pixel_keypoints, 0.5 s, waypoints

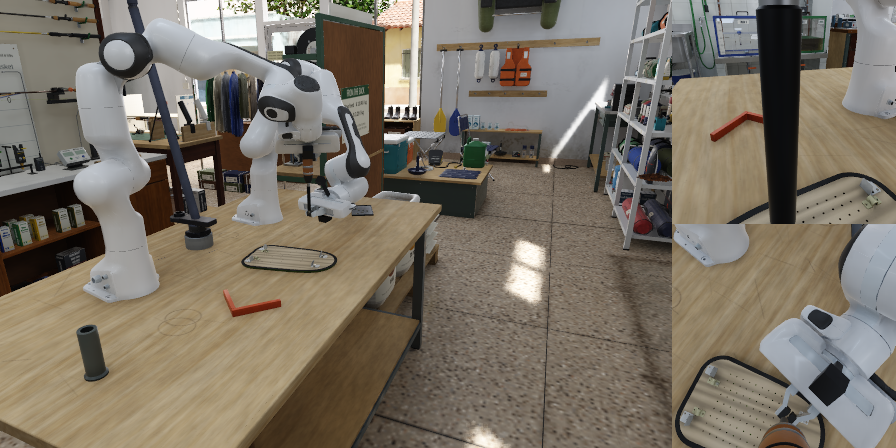R -91 -211 1450, -4 59 81, 100 -4 8, 33. L -82 -35 1519, -63 39 -67, -77 -19 61, 3. Camera 605, -2 -95 -32

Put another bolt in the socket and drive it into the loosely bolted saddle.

R470361501463403501477402500 L497464500471481502478484498
